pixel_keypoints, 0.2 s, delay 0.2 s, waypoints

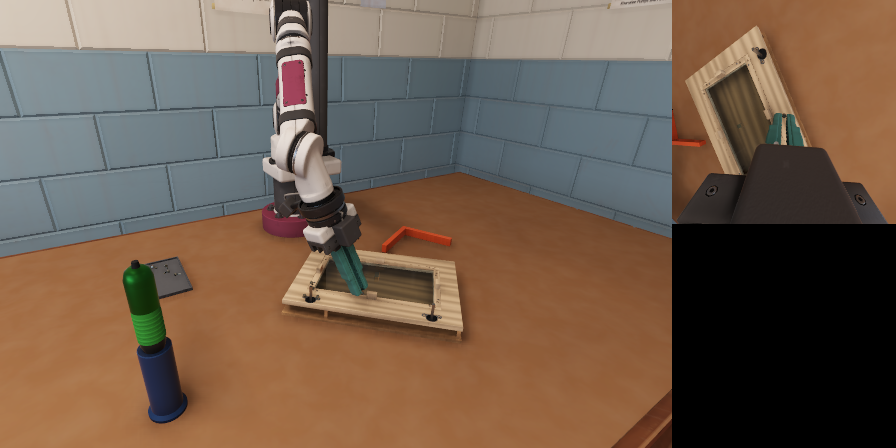R 36 101 619, 35 82 46, -64 57 -52, 6. Camera 426, 2 -91 -40

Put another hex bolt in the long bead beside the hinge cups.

R523499503544583503540595502
